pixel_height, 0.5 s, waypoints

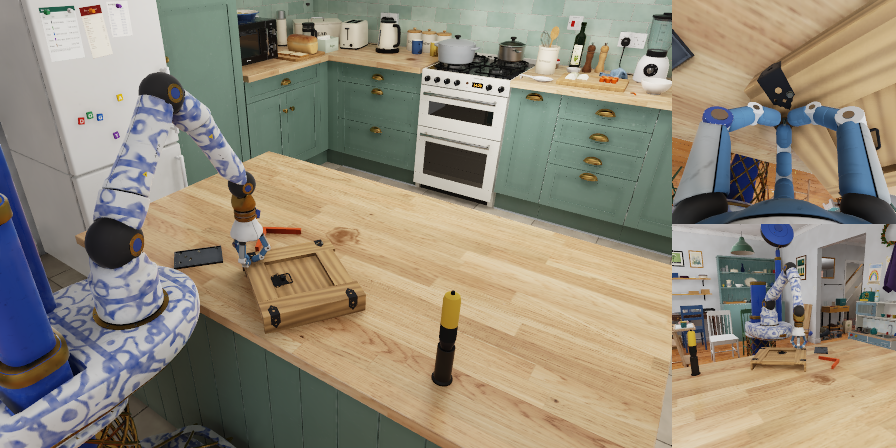R -255 814 1219, 0 100 -1, 76 0 -65, 10, tips 0 -13 132, 11 7 132, -11 6 133. Base. Camera 868, 0 49 87, 100 0 0

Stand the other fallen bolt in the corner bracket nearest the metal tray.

R249261054500500500490t500506500i495497500m505497500
